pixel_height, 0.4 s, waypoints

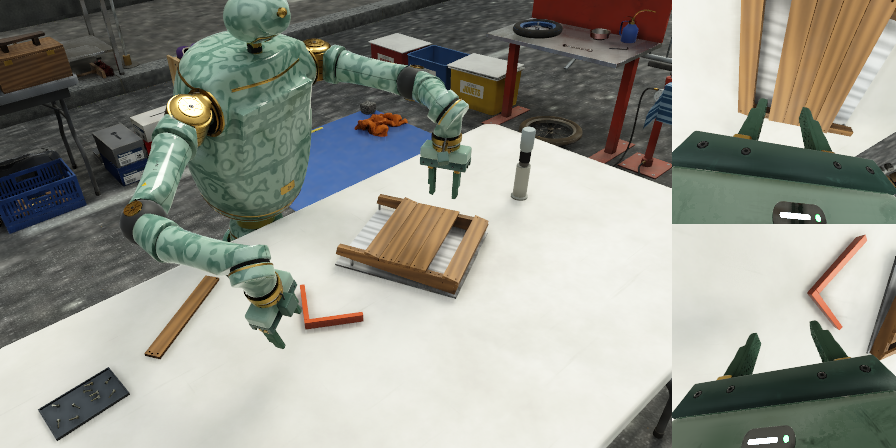R -145 792 798, 19 95 25, 39 -31 87, 70. L 221 724 1167, 0 100 -1, -89 0 46, 46. Base. Camera 893, -3 57 82, 100 6 0

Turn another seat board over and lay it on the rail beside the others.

R270364068475491516500 L443190169501500500500 B500500500
